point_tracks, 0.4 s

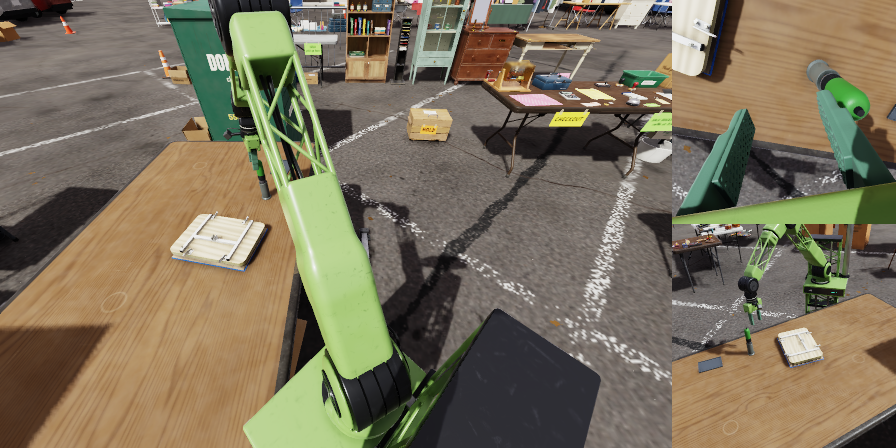R -338 -244 1043, -11 72 69, -42 -66 62, 56. Base. Camera 790, 0 -71 -71
0: (249.4, 136.0, 0.960)
1: (255.1, 168.6, 1.019)
2: (251.1, 159.1, 1.066)
base: (0.000, 0.000, 0.000)

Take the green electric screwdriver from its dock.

0: (251.0, 125.6, 1.003)
1: (261.4, 156.6, 1.067)
2: (252.7, 149.6, 1.107)
